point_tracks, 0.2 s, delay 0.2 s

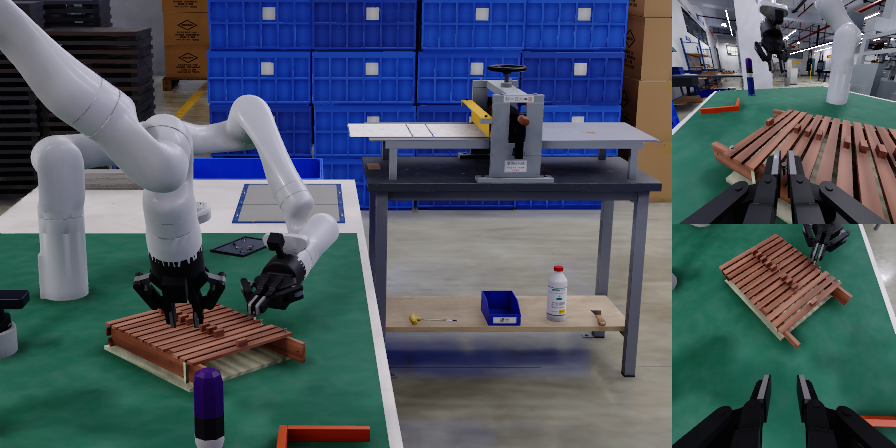R -224 131 1517, -1 72 70, 100 0 2, 28. L -140 146 1861, -32 39 -86, -95 -9 31, 6. Camera 669, 0 -97 -24
0: (175.6, 255.5, 1.433)
1: (167.0, 311.8, 1.516)
2: (199.6, 311.7, 1.517)
10: (281.8, 274.6, 1.965)
11: (251.1, 302.4, 1.865)
12: (264.4, 304.0, 1.857)

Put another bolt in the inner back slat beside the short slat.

0: (175.5, 255.5, 1.433)
1: (167.0, 311.8, 1.516)
2: (199.6, 311.7, 1.517)
10: (282.5, 276.4, 1.965)
11: (252.1, 304.3, 1.866)
12: (265.0, 306.0, 1.858)
